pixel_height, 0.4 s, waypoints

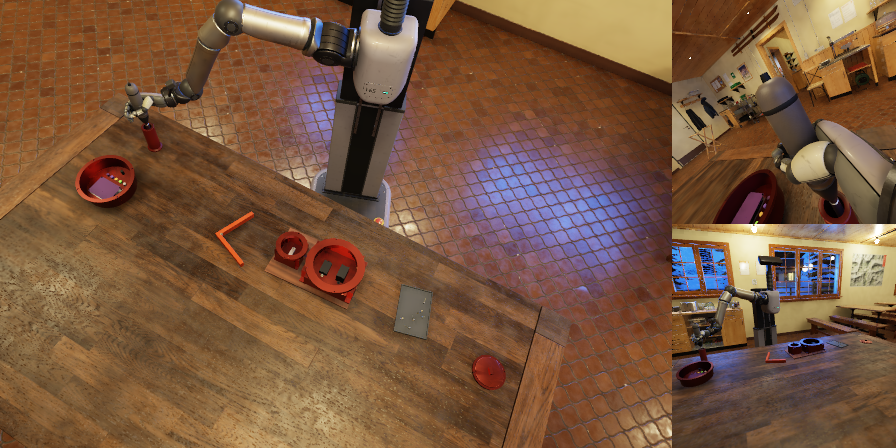R -525 992 944, -46 22 -86, -88 1 47, 0, tips 12 42 100, 18 46 104, 4 46 104, -10 46 102. Base. Camera 1168, 9 85 52, 100 -10 0

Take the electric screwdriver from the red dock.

R122099241501500500500t504503500i499494498m500501499r500500500 B500500500
